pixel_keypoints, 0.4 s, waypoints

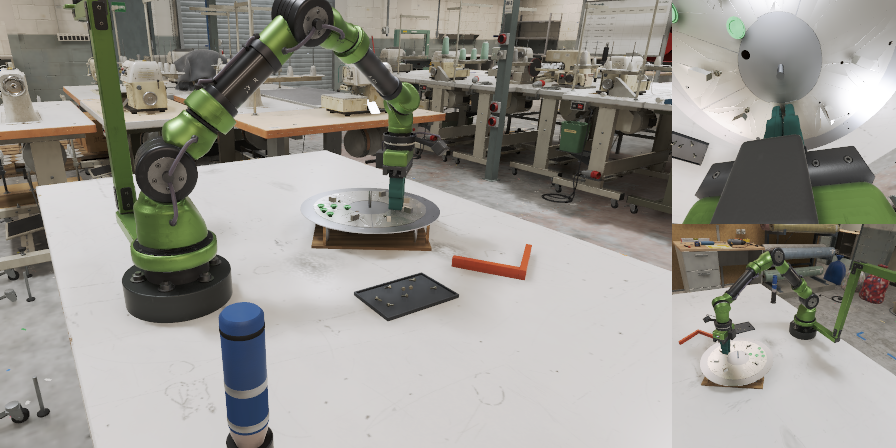R 131 -45 1068, -1 93 36, 29 -34 90, 6. Camera 401, 1 -94 -35

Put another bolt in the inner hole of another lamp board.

R562389501558471504560468498
